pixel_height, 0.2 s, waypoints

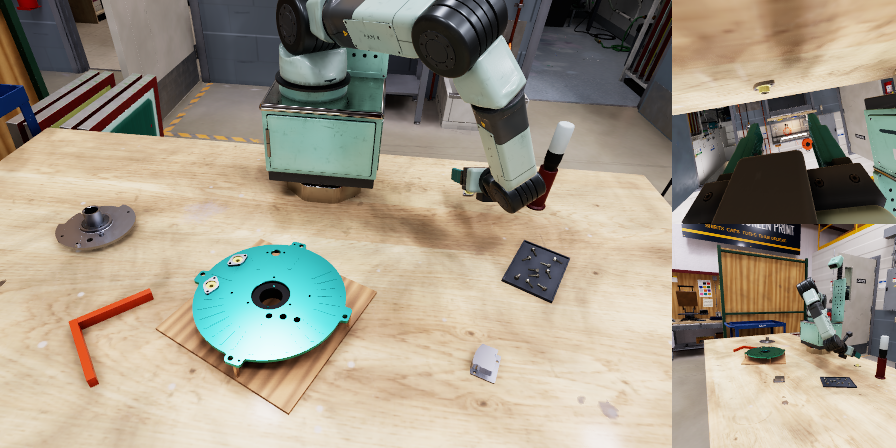R 333 527 857, -7 43 90, -100 -1 -7, 64. Camera 600, 2 62 78, 100 -3 0

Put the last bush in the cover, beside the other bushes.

R473172066505495499500
